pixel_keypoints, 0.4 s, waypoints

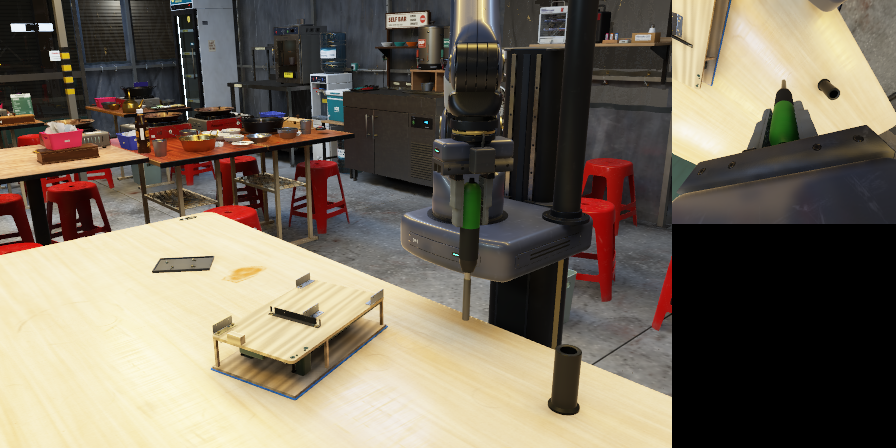R 207 -10 953, 2 96 28, 98 -8 18, 30. Base. Camera 1332, -3 -96 -29

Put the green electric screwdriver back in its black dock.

R749378433740503433747499437 B500500500
